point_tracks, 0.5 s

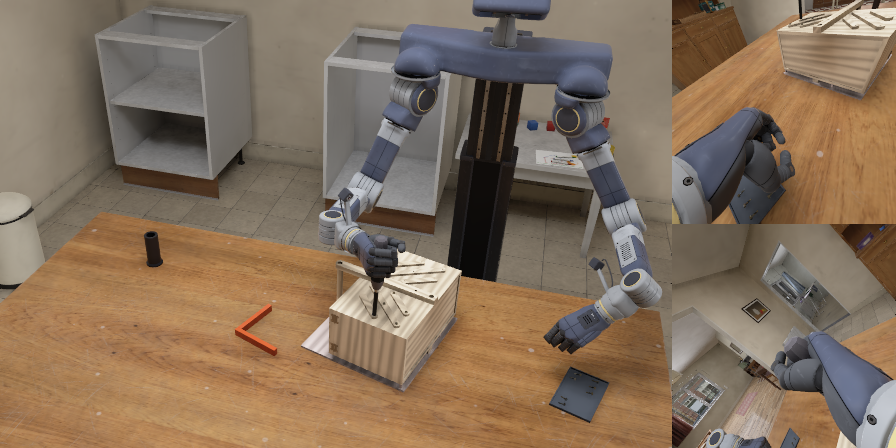R 159 68 1551, 96 13 -24, -27 40 -87, 0, tips 35 64 103, 20 38 67, 6 37 67, -9 33 63, -22 31 61. L 528 277 1718, -22 57 79, 88 -25 42, 4, tips 18 -34 106, 18 -61 108, 6 -44 74, -10 -40 66, -22 -39 60. Base. Camera 1230, 2 -85 -53
0: (355.0, 246.7, 1.579)
1: (409.5, 252.5, 1.559)
2: (407.8, 256.6, 1.542)
3: (0.035, 0.064, 0.103)
4: (0.020, 0.038, 0.067)
5: (0.006, 0.037, 0.067)
6: (-0.009, 0.033, 0.063)
7: (-0.022, 0.031, 0.061)
10: (579.7, 315.2, 1.623)
11: (559.0, 337.1, 1.723)
12: (551.6, 340.2, 1.713)
13: (0.018, -0.034, 0.106)
14: (0.018, -0.061, 0.108)
15: (0.006, -0.044, 0.074)
16: (-0.010, -0.040, 0.066)
17: (-0.022, -0.039, 0.060)
base: (0.000, 0.000, 0.000)

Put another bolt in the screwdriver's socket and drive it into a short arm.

0: (355.1, 248.9, 1.581)
1: (409.6, 253.9, 1.561)
2: (407.9, 258.0, 1.543)
3: (0.034, 0.064, 0.102)
4: (0.021, 0.045, 0.059)
5: (0.005, 0.044, 0.059)
6: (-0.010, 0.044, 0.054)
7: (-0.022, 0.041, 0.046)
10: (579.5, 315.3, 1.622)
11: (558.9, 337.2, 1.722)
12: (551.5, 340.3, 1.713)
13: (0.018, -0.034, 0.107)
14: (0.018, -0.060, 0.108)
17: (-0.021, -0.039, 0.060)
